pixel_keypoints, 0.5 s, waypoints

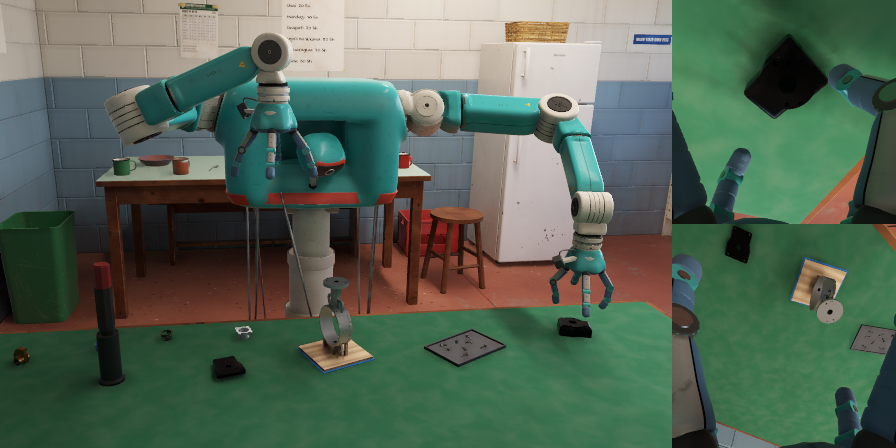R -115 -98 1120, -1 96 27, 100 1 3, 126, tips 0 -73 123, 96 0 109, 0 72 123, -96 0 109. L 538 171 1328, -2 96 27, -97 -8 23, 81, tips 0 47 123, 96 0 109, 0 -47 123, -95 0 109. Base. Camera 587, 1 -96 -27

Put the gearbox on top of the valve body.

Rt500500500i500500500m500500500r500500500 L744554506713627505761634505t500500500i501500500m500500500r499500499 B500500500
